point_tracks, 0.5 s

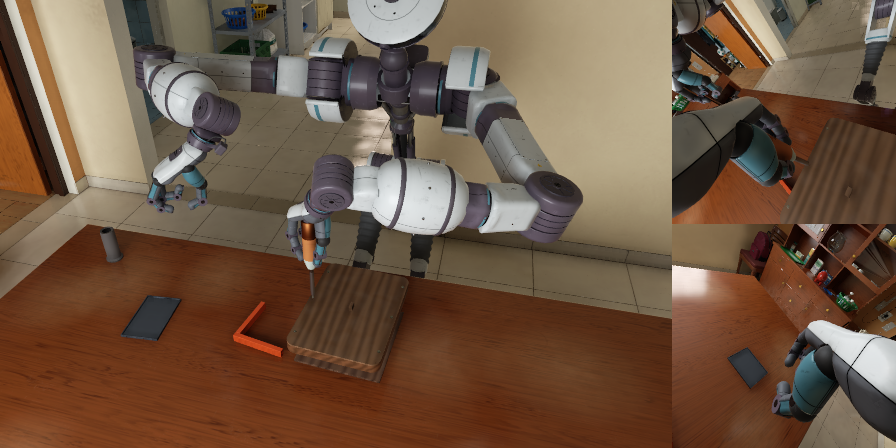R -371 -34 1303, 2 83 56, -97 15 -18, 16, tips 24 32 134, 26 84 135, 9 54 93. L -57 70 1223, 2 88 47, 62 36 -70, 24, tips 22 -34 153, 33 -79 154, 9 -79 154. Base. Camera 971, -2 -83 -56
0: (171.2, 164.6, 1.235)
1: (188.5, 207.8, 1.306)
2: (173.0, 210.0, 1.299)
3: (0.024, 0.032, 0.134)
4: (0.026, 0.084, 0.135)
5: (0.009, 0.054, 0.093)
10: (307.4, 206.2, 1.167)
11: (315.5, 257.8, 1.208)
12: (304.0, 250.0, 1.238)
13: (0.022, -0.034, 0.153)
14: (0.033, -0.079, 0.154)
15: (0.009, -0.079, 0.154)
base: (0.000, 0.000, 0.000)

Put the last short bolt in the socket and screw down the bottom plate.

0: (171.2, 164.5, 1.235)
1: (188.6, 207.7, 1.306)
2: (173.0, 209.9, 1.299)
10: (307.6, 208.1, 1.170)
11: (313.7, 258.1, 1.216)
12: (306.1, 253.0, 1.236)
13: (0.024, -0.058, 0.145)
14: (0.031, -0.067, 0.150)
15: (0.008, -0.069, 0.150)
